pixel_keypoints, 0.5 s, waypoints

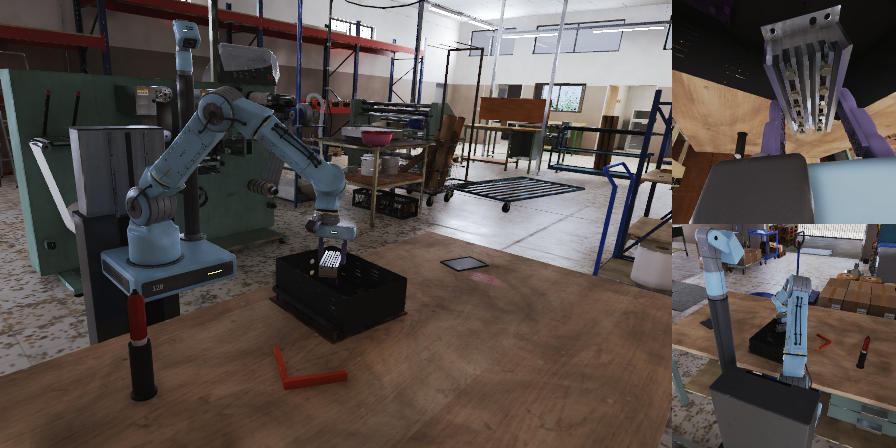R -33 87 1120, -8 99 6, 99 9 -12, 46. Base. Camera 559, 4 -96 -28

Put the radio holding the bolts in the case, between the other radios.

R503487485495558472516554501 B500500500
